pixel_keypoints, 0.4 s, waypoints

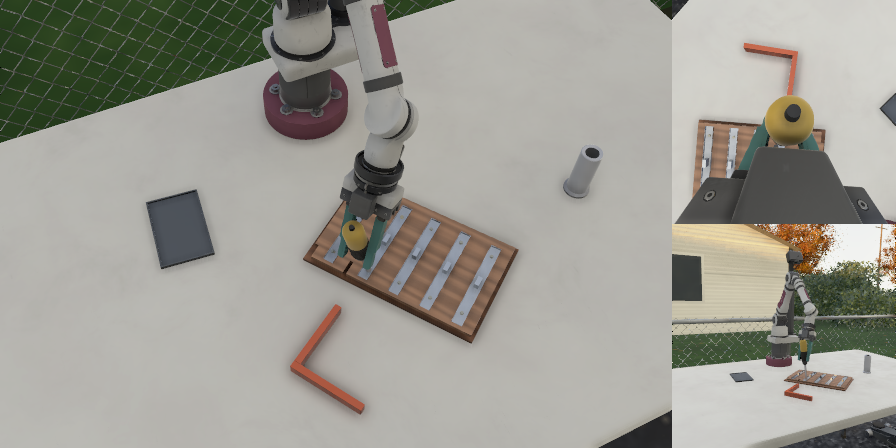R 31 47 1094, -18 78 60, -87 -41 28, 33. Camera 1071, 0 -56 -83

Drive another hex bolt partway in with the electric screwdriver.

R524475487519564503508555494
